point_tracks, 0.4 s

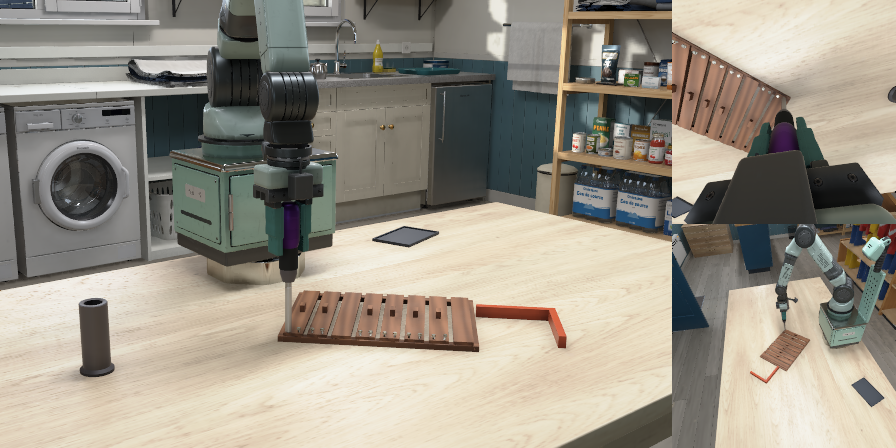R -72 31 1252, -1 97 24, -83 12 -54, 35. Camera 1243, 1 -97 -24
0: (287.5, 165.3, 1.224)
1: (302.8, 240.9, 1.267)
2: (271.7, 245.6, 1.237)

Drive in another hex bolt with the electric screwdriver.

0: (287.8, 167.9, 1.225)
1: (293.3, 244.7, 1.259)
2: (282.0, 246.5, 1.248)
